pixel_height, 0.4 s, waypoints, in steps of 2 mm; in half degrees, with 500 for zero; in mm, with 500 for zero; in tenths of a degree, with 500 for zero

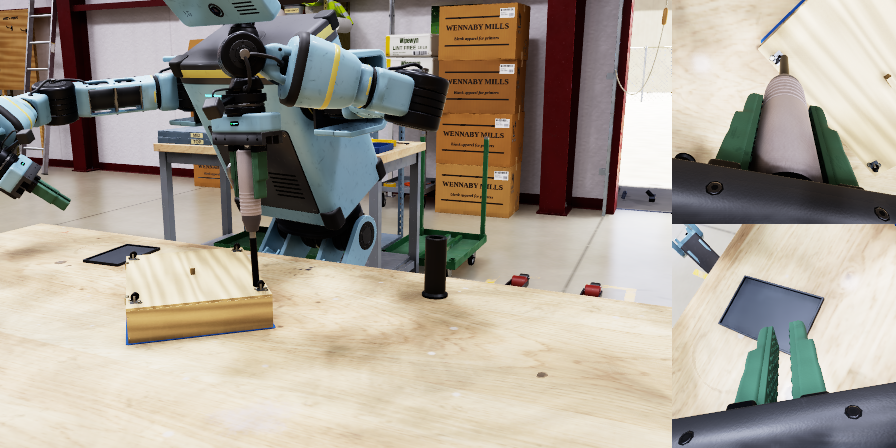R -577 269 1395, 73 63 26, 23 13 -97, 11. L -138 187 1063, 4 100 -4, -78 5 62, 33. Base. Camera 1168, 0 22 97, 100 1 0

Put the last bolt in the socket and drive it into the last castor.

R062201450500500501500 L249191489499501500467 B500500500
